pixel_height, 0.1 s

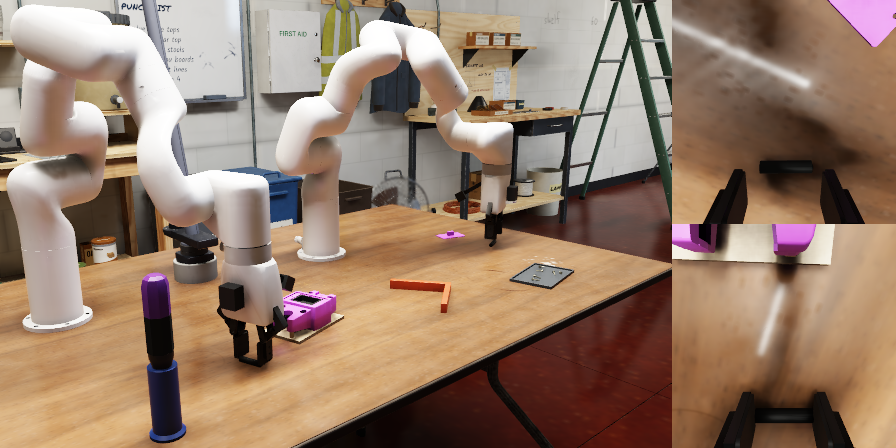R -144 442 966, 0 100 0, 84 0 -54, 42. L 419 424 1652, 0 100 0, 46 0 89, 53. Camera 472, 0 24 97, 100 2 0

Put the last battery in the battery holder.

R251335046500512500490 L493227048
